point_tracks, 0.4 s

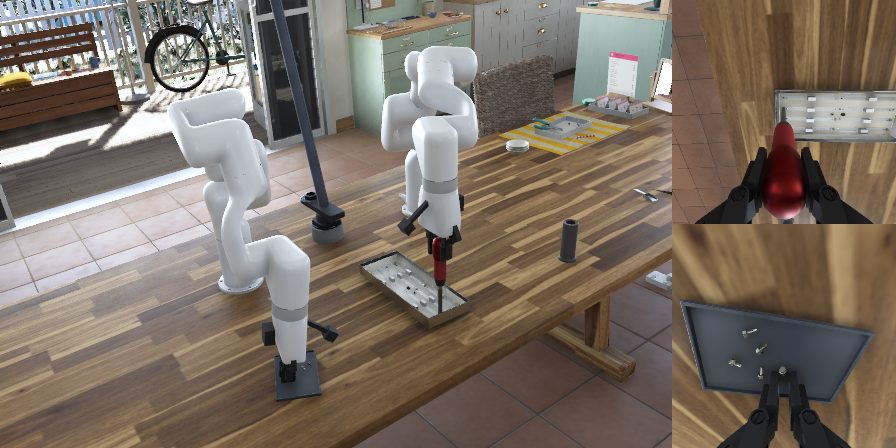R -106 318 1350, -7 91 42, 29 42 -86, 10. L 238 53 1417, 8 89 45, -50 -35 79, 35. Camera 920, -8 -88 -46
0: (288.3, 322.5, 1.299)
1: (284.9, 364.4, 1.362)
2: (288.0, 373.0, 1.337)
10: (438.9, 198.5, 1.363)
11: (431.5, 241.6, 1.438)
12: (446.7, 250.7, 1.395)

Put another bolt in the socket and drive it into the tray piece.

0: (288.2, 323.1, 1.301)
1: (285.1, 365.6, 1.362)
2: (287.6, 372.7, 1.340)
10: (438.9, 198.8, 1.364)
11: (436.2, 244.4, 1.427)
12: (441.7, 247.8, 1.411)
